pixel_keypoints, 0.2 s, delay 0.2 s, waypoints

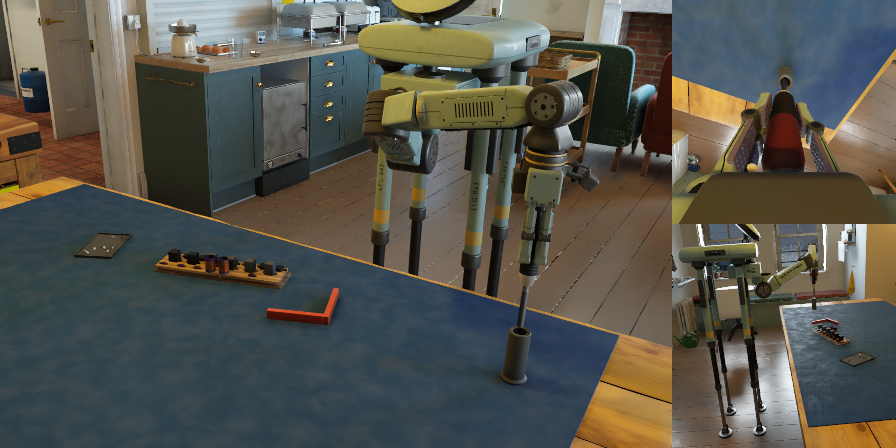R 332 42 1118, -3 93 37, 20 -35 91, 30. Base. Camera 707, 2 -93 -37

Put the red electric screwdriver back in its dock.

R696503527687602539686594514 B500500500
